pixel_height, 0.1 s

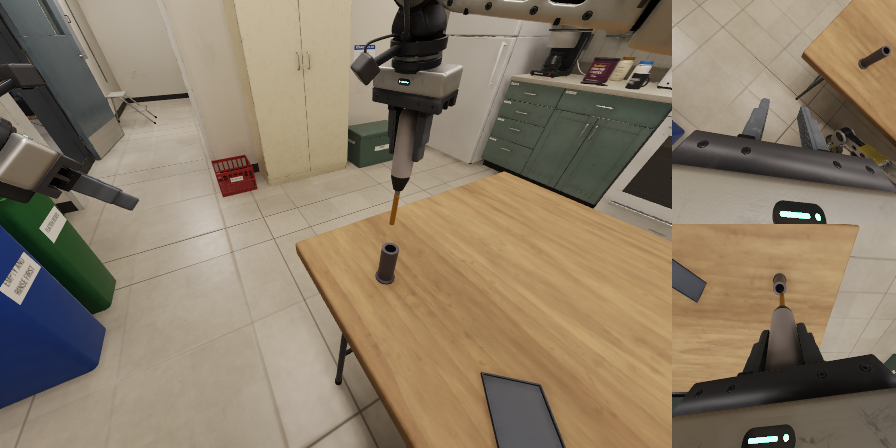R 118 157 398, 9 99 9, -69 0 72, 35. L -327 195 310, 30 82 49, 86 0 -52, 40. Base. Camera 485, 0 62 78, 100 0 0

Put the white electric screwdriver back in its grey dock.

R406153320500500500490 L116195290 B500500500
